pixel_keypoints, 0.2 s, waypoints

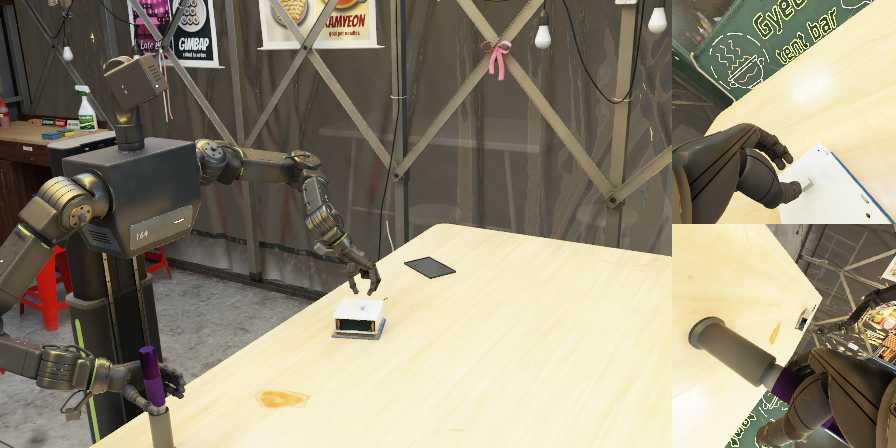R -316 330 1335, 86 42 -28, 39 -19 90, 64, tips 13 1 105, 18 77 105, 3 76 105, -11 77 102, -23 79 90. L 69 169 1817, 6 96 26, -98 0 21, 22, tips 13 -22 104, 20 -56 106, 5 -57 105, -8 -34 55, -18 -33 50. Base. Camera 837, -5 -95 -31

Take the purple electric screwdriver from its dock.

R285717498322776500346750496t500501500i500500500m500501500r500500500l500500500 L524530500518597500534597500t500500500i500500500m500500500r500500500l500500500 B500500500
